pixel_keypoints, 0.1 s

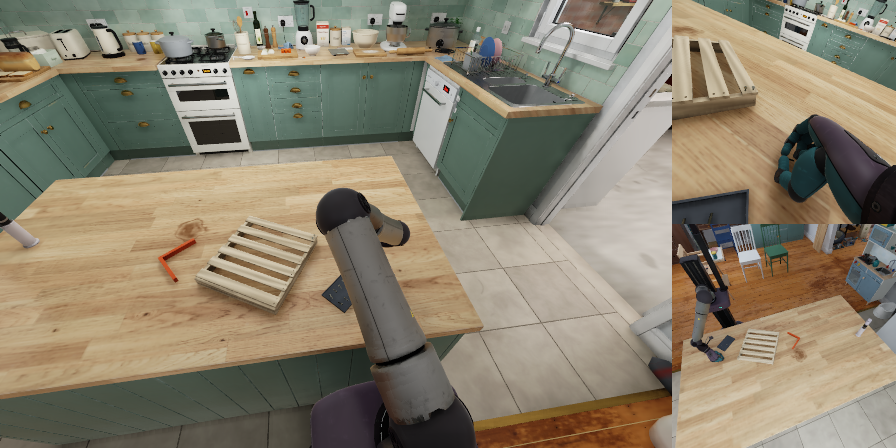R 53 103 966, -36 73 58, -38 -68 63, 0, tips 18 37 106, 19 53 107, 7 44 69, -10 41 62, -22 39 56. Base. Camera 767, 0 -70 -71

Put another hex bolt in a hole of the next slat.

R527504499514544496511535503t500501499i500499499m500500500r500500500l500500500
